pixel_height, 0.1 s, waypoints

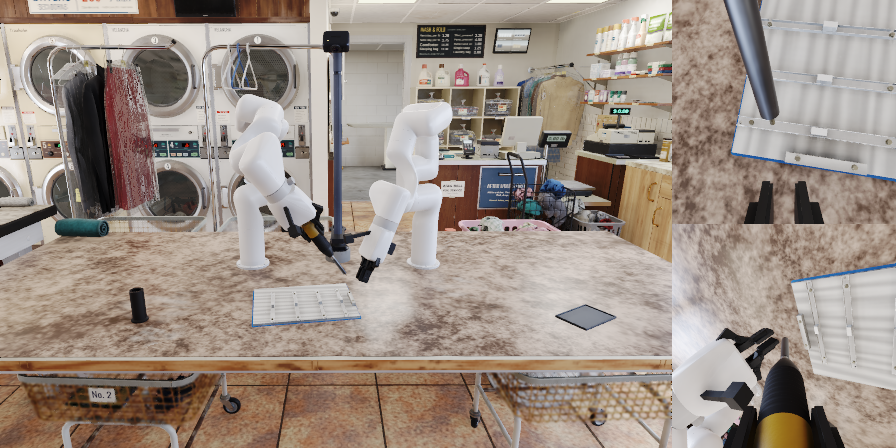R -69 359 1216, 53 78 34, -85 51 14, 36. L 85 516 1287, -39 90 -18, -30 6 95, 14. Camera 627, 0 27 96, 100 0 0

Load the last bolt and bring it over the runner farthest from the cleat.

R319234255499494493465 L367274109504486506500
